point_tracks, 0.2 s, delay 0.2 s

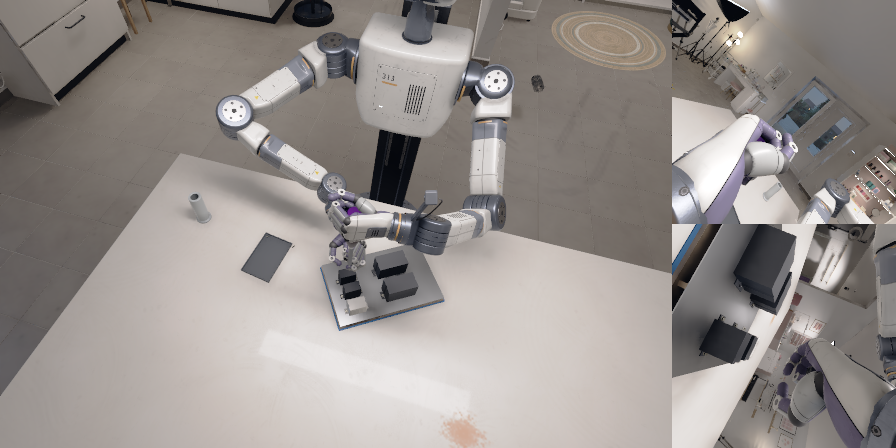R 15 119 988, -37 91 -20, 93 33 -19, 3, tips 17 34 106, 18 61 107, 6 44 73, -10 40 66, -22 39 59. L -10 -58 792, -69 -61 39, 72 -47 52, 0, tips 36 -65 102, 20 -37 70, 5 -35 70, -9 -29 68, -21 -28 67. Base. Camera 1784, 2 -56 -83
0: (356.9, 226.7, 1.013)
1: (336.6, 266.9, 0.990)
2: (344.9, 270.1, 0.986)
3: (0.017, 0.034, 0.106)
4: (0.018, 0.061, 0.107)
5: (0.006, 0.044, 0.073)
6: (-0.010, 0.040, 0.066)
7: (-0.022, 0.039, 0.059)
10: (371.7, 230.7, 0.745)
11: (333.7, 193.1, 0.798)
12: (326.8, 197.2, 0.787)
13: (0.036, -0.065, 0.102)
14: (0.020, -0.037, 0.070)
15: (0.005, -0.035, 0.070)
16: (-0.009, -0.029, 0.068)
17: (-0.021, -0.028, 0.067)
base: (0.000, 0.000, 0.000)

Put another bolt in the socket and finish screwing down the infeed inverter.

0: (369.2, 220.3, 0.989)
1: (344.4, 257.8, 1.009)
2: (351.6, 262.3, 1.002)
3: (0.018, 0.033, 0.107)
4: (0.018, 0.060, 0.108)
5: (0.006, 0.043, 0.073)
6: (-0.010, 0.040, 0.065)
7: (-0.021, 0.039, 0.059)
10: (410.7, 236.5, 0.779)
11: (371.8, 200.2, 0.832)
12: (365.7, 204.2, 0.822)
13: (0.034, -0.069, 0.099)
14: (0.021, -0.043, 0.057)
15: (0.005, -0.043, 0.056)
16: (-0.011, -0.042, 0.050)
17: (-0.023, -0.040, 0.046)
